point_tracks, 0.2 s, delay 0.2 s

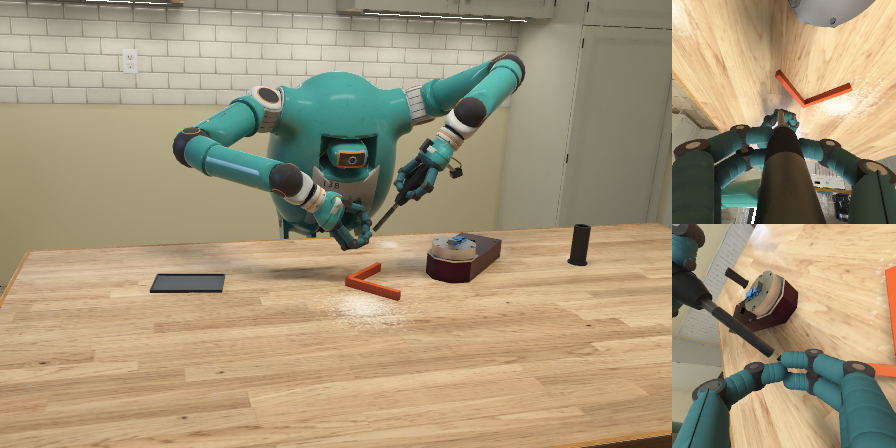R 74 28 1488, 77 52 37, -29 80 -52, 0, tips 0 -5 128, 12 5 130, -12 6 129. L 152 -62 1473, -62 78 7, 30 31 -90, 19, tips 0 20 129, 12 -17 130, -12 -14 130. Base. Camera 527, 4 -96 -28
0: (326.7, 207.5, 1.444)
1: (369.0, 231.9, 1.493)
2: (366.7, 239.0, 1.483)
3: (0.000, -0.005, 0.128)
4: (0.012, 0.005, 0.130)
5: (-0.012, 0.006, 0.129)
10: (436.6, 152.9, 1.465)
11: (406.3, 197.6, 1.455)
12: (399.6, 192.9, 1.490)
13: (0.000, 0.020, 0.129)
14: (0.012, -0.017, 0.130)
15: (-0.012, -0.014, 0.130)
base: (0.000, 0.000, 0.000)

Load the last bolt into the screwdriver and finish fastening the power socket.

0: (326.7, 207.4, 1.444)
1: (369.0, 231.8, 1.493)
2: (366.7, 239.0, 1.483)
4: (0.012, 0.006, 0.130)
5: (-0.012, 0.007, 0.129)
10: (441.7, 147.0, 1.463)
11: (410.1, 190.8, 1.460)
12: (405.8, 187.9, 1.482)
13: (0.000, 0.007, 0.123)
14: (0.012, -0.003, 0.122)
15: (-0.012, -0.005, 0.125)
